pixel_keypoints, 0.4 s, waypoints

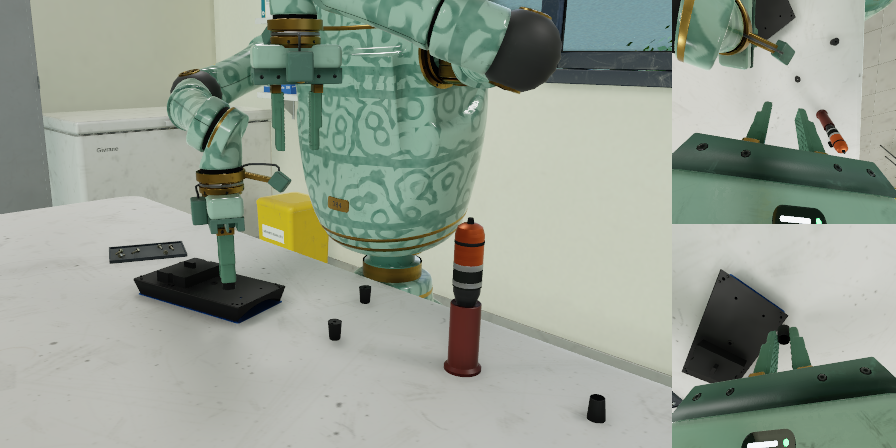R -160 70 961, 2 97 25, 26 23 -94, 17. L -51 -109 854, 0 97 26, 98 -5 19, 34. Base. Camera 395, 0 -97 -25

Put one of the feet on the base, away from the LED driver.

R389455503394571495396577511 B500500500
